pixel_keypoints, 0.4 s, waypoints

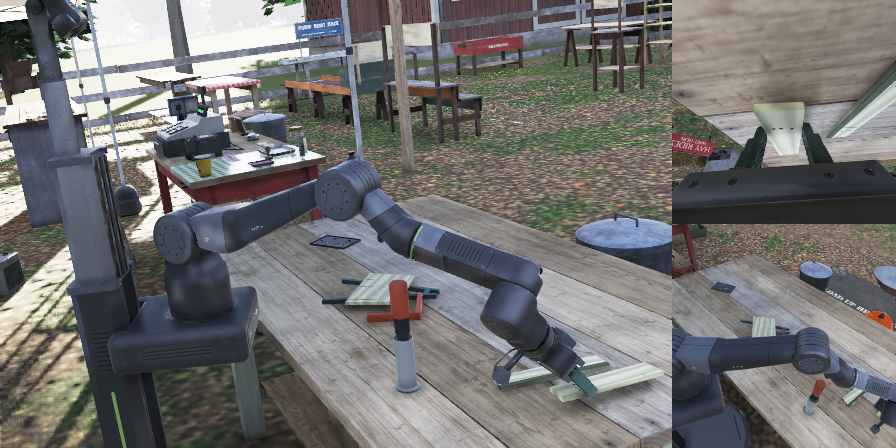R 442 288 1346, 68 62 40, -34 -22 91, 44. Base. Camera 740, -11 -96 -27

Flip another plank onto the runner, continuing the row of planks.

R682573570709653575685642563 B500500500
